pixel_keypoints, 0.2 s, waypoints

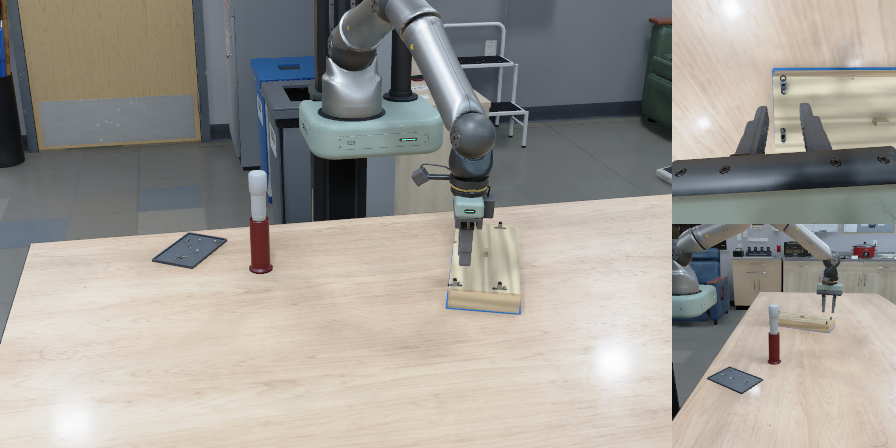R 232 54 1567, 0 92 40, 9 -39 91, 32. Base. Camera 771, 0 -92 -39

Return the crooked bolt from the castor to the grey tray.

R630469507626570506626551506 B500500500
